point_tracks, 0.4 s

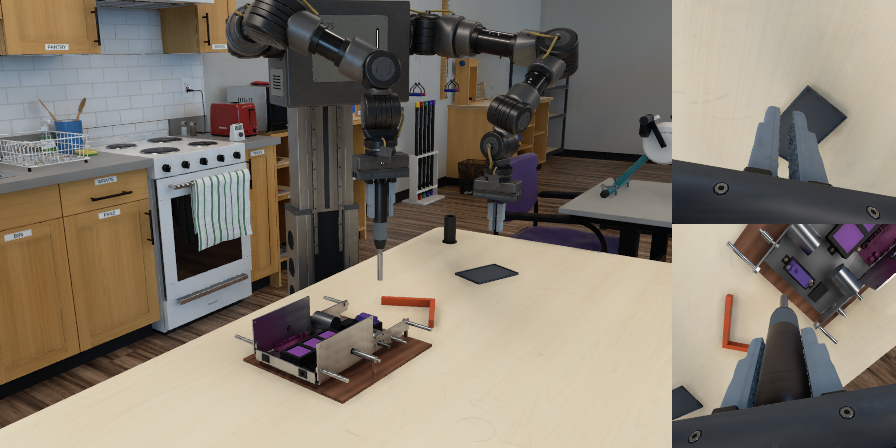R 93 -27 1344, 2 97 26, -96 8 -25, 30. L 407 5 1629, 2 97 26, -83 -13 55, 9. Base. Camera 602, -2 -97 -26
0: (379.3, 153.4, 1.313)
1: (390.4, 209.2, 1.350)
2: (367.9, 211.1, 1.338)
10: (496.9, 178.7, 1.598)
11: (489.2, 224.4, 1.637)
12: (500.3, 225.9, 1.621)
base: (0.000, 0.000, 0.000)

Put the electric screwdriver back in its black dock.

0: (392.5, 152.1, 1.320)
1: (396.5, 208.2, 1.354)
2: (387.7, 209.0, 1.348)
10: (500.4, 177.0, 1.619)
11: (492.5, 222.2, 1.657)
12: (503.8, 223.6, 1.642)
base: (-0.009, -0.001, 0.142)
